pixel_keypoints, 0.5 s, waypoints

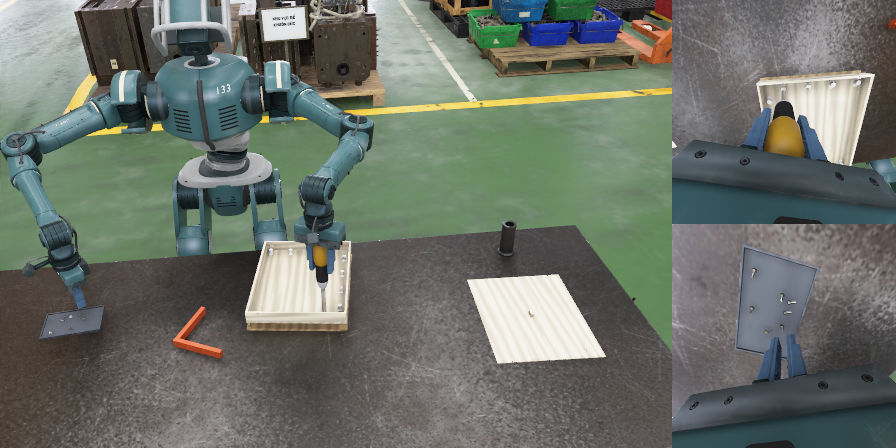R -669 202 1545, 4 84 54, -62 -41 67, 10. L -34 100 1410, 3 84 54, -93 -17 31, 36. Base. Camera 1035, -4 -83 -55

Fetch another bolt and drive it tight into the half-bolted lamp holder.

R232559500247619498243609502 L483500500481561496489564504 B500500500
